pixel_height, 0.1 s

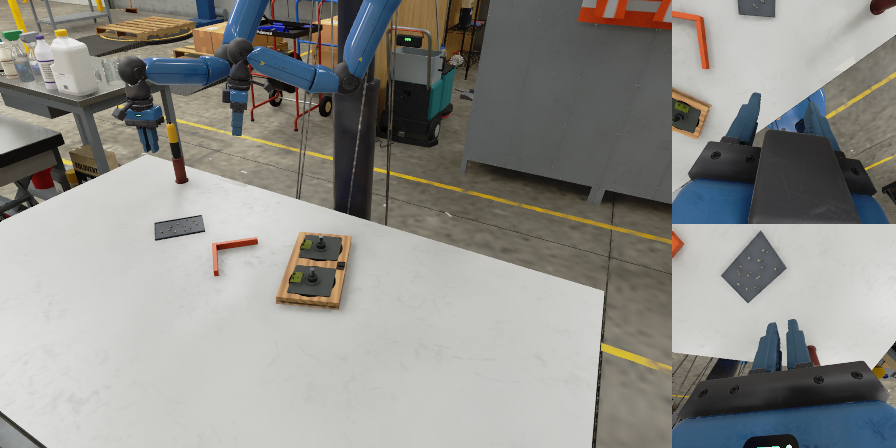R -548 547 1233, -1 100 0, -99 -1 15, 13. L -303 513 1309, -17 99 -3, -21 -1 98, 59. Base. Camera 791, 0 55 83, 100 -1 0

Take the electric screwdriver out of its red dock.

R150146244 L236126279 B500449500
